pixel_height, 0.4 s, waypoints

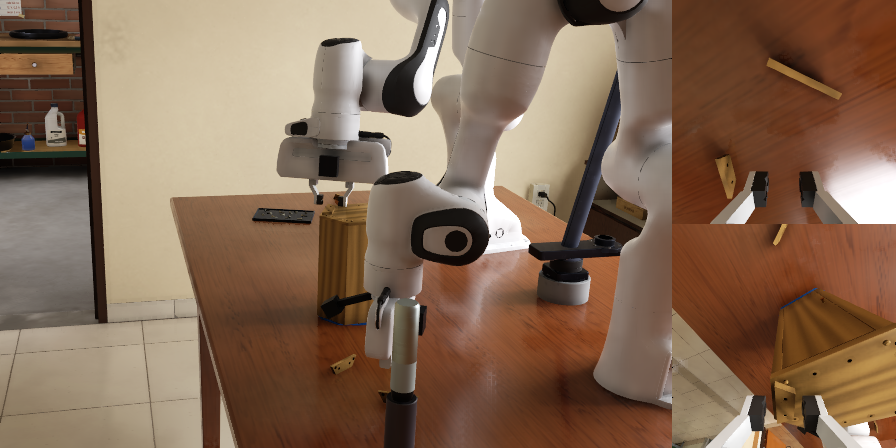R 3 412 1511, -3 99 -14, 99 1 -17, 30. L 100 578 1217, 0 100 0, 26 0 97, 26. Camera 626, 1 29 96, 100 -3 0

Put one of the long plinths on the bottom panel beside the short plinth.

R329179246501503500496 L388353048
